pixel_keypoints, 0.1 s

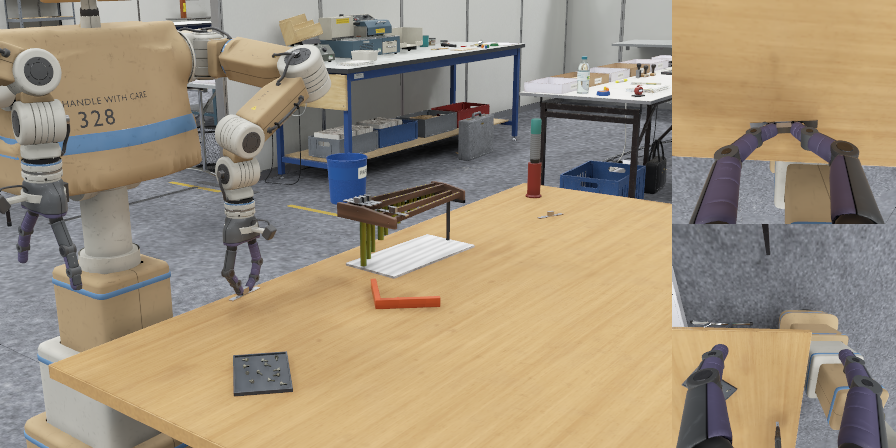R -456 69 1369, -5 94 33, -77 -25 59, 126, tips 0 -74 146, 0 74 147. L -184 124 1736, 2 96 27, -57 24 -79, 13, tips 0 15 145, 0 -14 146. Base. Camera 640, -3 -96 -27

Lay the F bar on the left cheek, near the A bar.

R209456500241583500189545500t500500500i500500500 L405494498405582501411578495t500492497i500513495 B500500500
